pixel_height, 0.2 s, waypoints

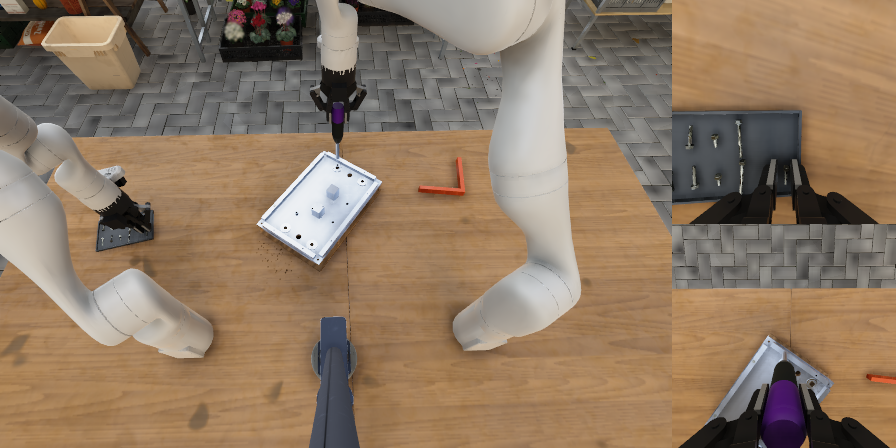R 5 584 644, -1 100 0, 100 1 3, 31. L -529 778 432, 8 100 3, 96 -8 26, 13. Camera 808, 0 87 49, 100 0 0

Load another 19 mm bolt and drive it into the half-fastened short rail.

R337115217500500499470 L138225028497500509490
